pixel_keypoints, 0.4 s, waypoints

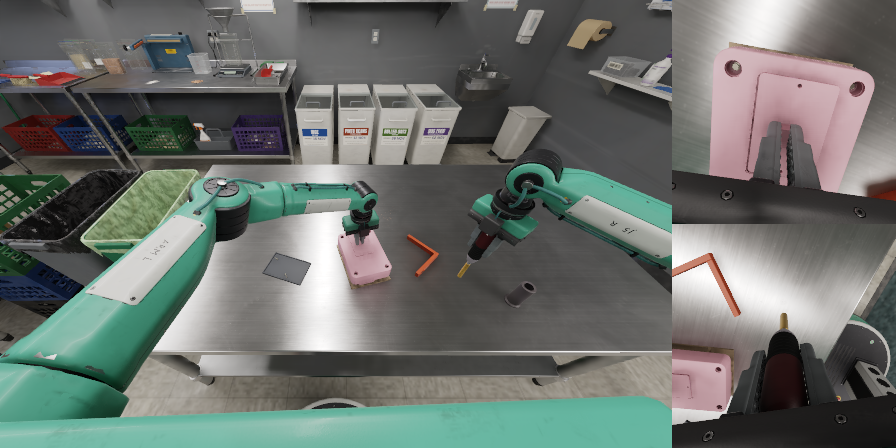R 353 56 561, -1 70 71, 53 61 -59, 30. L 83 59 813, 4 66 75, 97 -22 14, 7. Base. Camera 709, 0 -70 -72

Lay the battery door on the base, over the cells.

R668478498637527489648539510 L524491500524524499520526501 B500500500
